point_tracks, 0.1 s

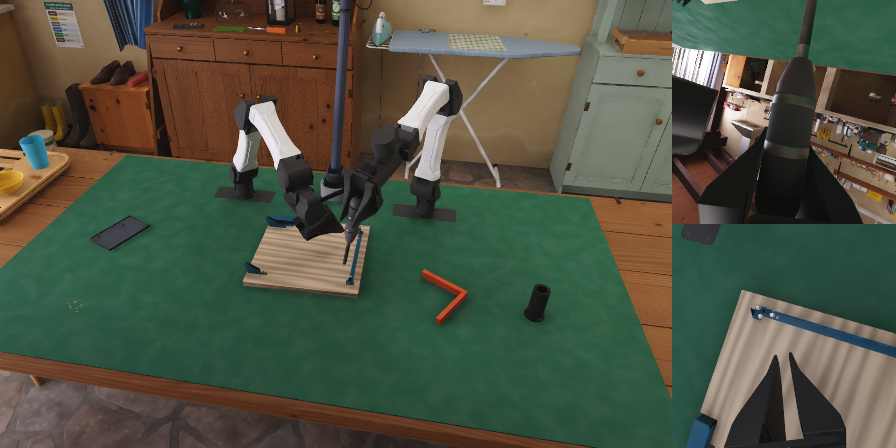R 13 11 1443, 45 59 67, 34 58 -74, 12. L 31 -8 1239, -61 70 -37, 77 43 -47, 35. Camera 916, 0 -82 -58
0: (319.5, 200.5, 1.363)
1: (337.7, 223.5, 1.455)
2: (341.6, 230.2, 1.431)
10: (376.5, 186.5, 1.284)
11: (356.7, 224.4, 1.226)
12: (339.0, 214.8, 1.252)

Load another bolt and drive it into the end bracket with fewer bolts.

0: (317.6, 201.2, 1.360)
1: (336.0, 224.4, 1.451)
2: (340.0, 231.0, 1.427)
10: (381.1, 194.2, 1.290)
11: (362.4, 231.8, 1.231)
12: (347.2, 224.1, 1.250)
